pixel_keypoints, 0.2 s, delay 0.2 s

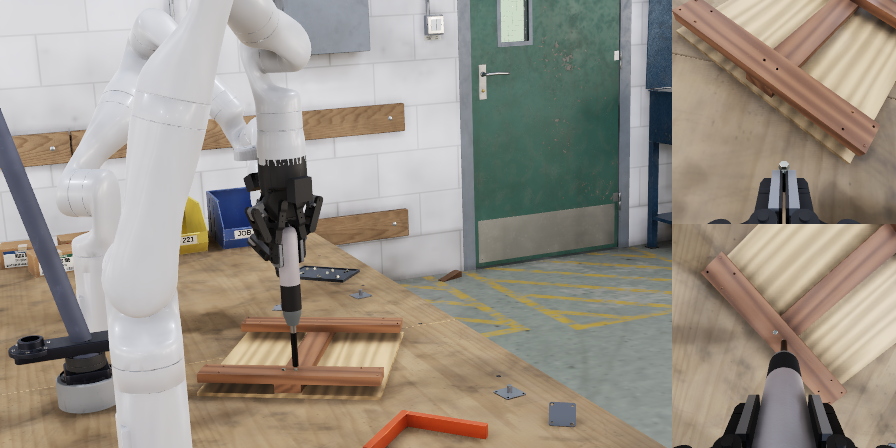R -76 39 1489, 5 97 22, 79 -17 59, 32. L -106 86 1901, 21 87 -45, -89 -2 -46, 2. Camera 584, -5 -98 -21

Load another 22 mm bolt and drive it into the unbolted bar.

R449391508440506516463498510 L436485500442563501450563499
